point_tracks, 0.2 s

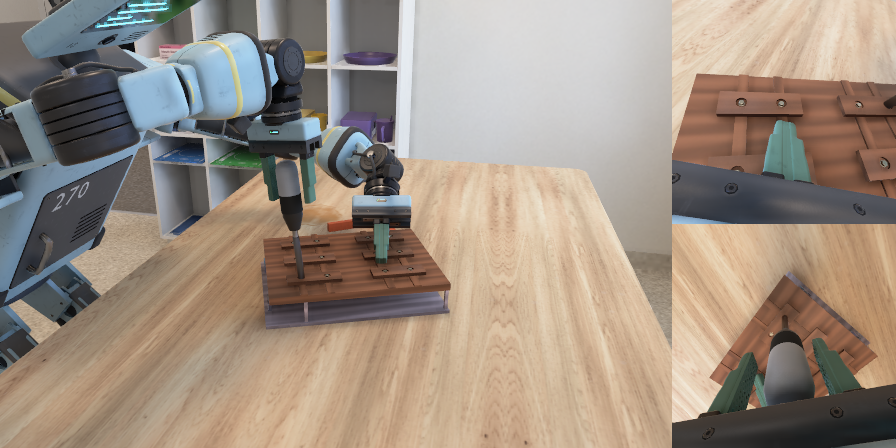R -73 -49 942, 10 94 32, -86 -8 50, 60. L 83 58 1051, -5 84 -54, -100 0 8, 0. Base. Camera 1286, -1 -93 -38
0: (281.0, 119.6, 0.903)
1: (311.1, 194.2, 0.922)
2: (270.7, 191.6, 0.962)
10: (380.5, 200.9, 1.117)
11: (374.8, 254.5, 1.052)
12: (385.8, 254.6, 1.051)
base: (0.000, 0.000, 0.000)

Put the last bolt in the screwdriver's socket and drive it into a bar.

0: (282.6, 120.5, 0.903)
1: (312.5, 195.1, 0.923)
2: (272.0, 192.3, 0.962)
10: (380.3, 209.3, 1.122)
11: (374.0, 264.2, 1.061)
12: (384.9, 264.5, 1.060)
